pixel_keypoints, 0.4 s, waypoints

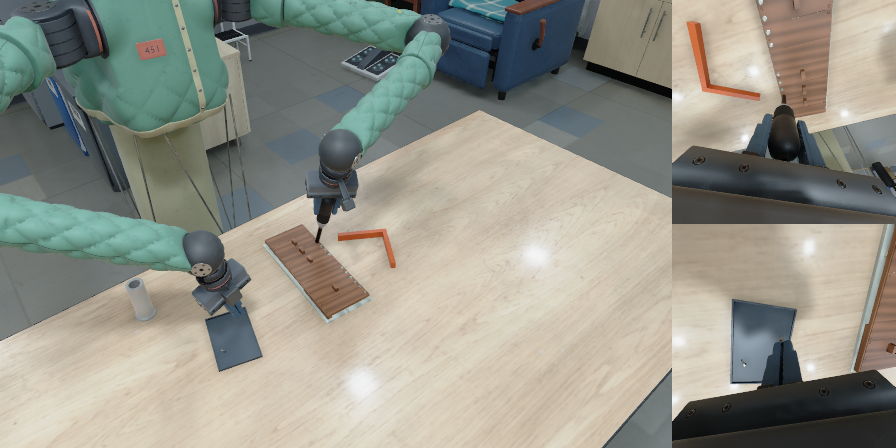R -218 191 1134, 19 65 74, 68 -63 38, 2. L -25 -36 1223, -16 55 82, -98 2 -20, 32. Base. Camera 1693, -2 -76 -65

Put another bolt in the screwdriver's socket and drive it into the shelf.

R384574512406614520412608512 L508455483491489492498490488 B500500500
